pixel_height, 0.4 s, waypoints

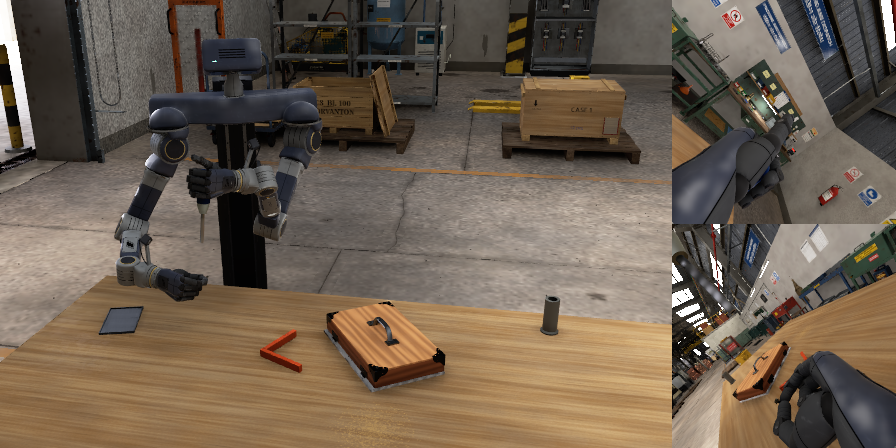R -361 819 1725, 93 19 31, 33 -9 -94, 0, tips 17 39 106, 19 52 108, 7 45 63, -10 43 56, -22 42 51. L -404 496 1694, -99 -16 1, -1 12 99, 0, tips 64 -96 80, 22 -33 68, 5 -33 71, -11 -32 70, -29 -45 76. Base. Camera 946, 0 35 93, 100 1 0

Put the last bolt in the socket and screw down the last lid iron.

R227277134509463460500t501504498i500496498m500500500r500500500l501499501 L179169454500500499500t500500500i500497495m500497492r499497494l500500498
